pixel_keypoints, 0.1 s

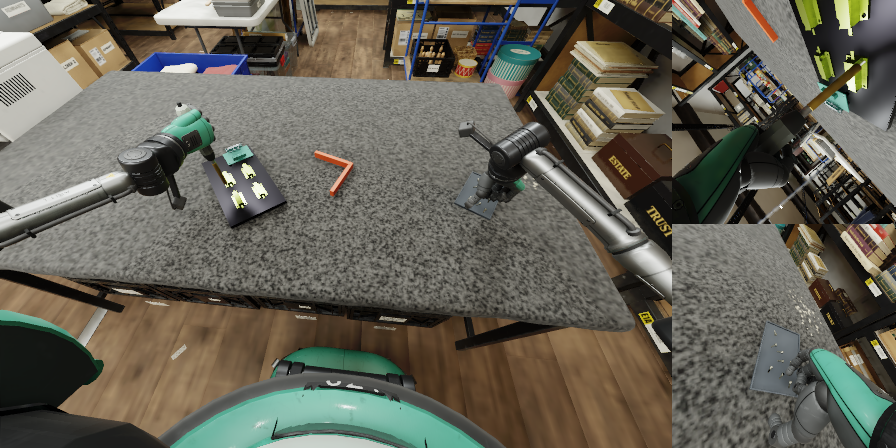R 357 -58 593, -13 62 77, 82 -37 44, 39, tips 15 10 116, 15 84 117, 6 43 74, -10 40 66, -21 39 59. L -351 -242 551, -57 -64 52, -82 38 -43, 0, tips 35 -64 103, 20 -39 66, 5 -38 66, -9 -33 63, -21 -32 61. Base. Camera 508, -1 -55 -83

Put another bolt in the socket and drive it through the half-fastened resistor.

R671407500632470503643460497t500501499i500500500m500500500r500500500l500500500 L365382498347348498356346498t499499499i501492491m500493492r499493490l500492488 B500500500
